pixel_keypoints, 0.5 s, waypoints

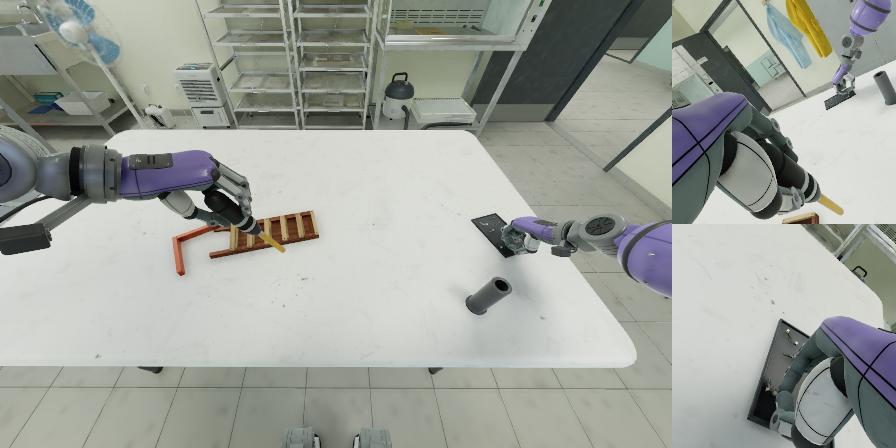R 494 64 643, -1 61 79, -19 -78 60, 0, tips 18 38 106, 19 51 108, 7 43 70, -10 41 62. L -161 -18 357, 33 46 83, -81 58 0, 22, tips 15 -25 125, 24 -62 125, 5 -61 126, -10 -43 56. Base. Head 0 50. Camera 1308, 0 -64 -77

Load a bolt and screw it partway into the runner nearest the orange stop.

R703484474674533471667520480t499501499i500499499m500500500r500500500 L325403497391489498405474498t502478493i498510497m500510495r500500500
